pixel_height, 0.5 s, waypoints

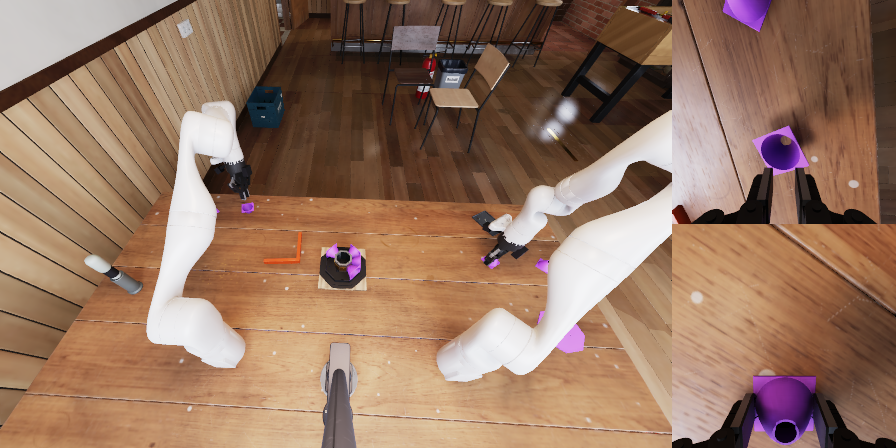R 582 796 466, 0 100 1, 86 0 51, 46. L -380 725 733, 6 96 -27, 24 25 94, 18. Camera 819, 0 79 62, 100 0 0

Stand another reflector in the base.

R492257021500500501494 L243190085483458511500
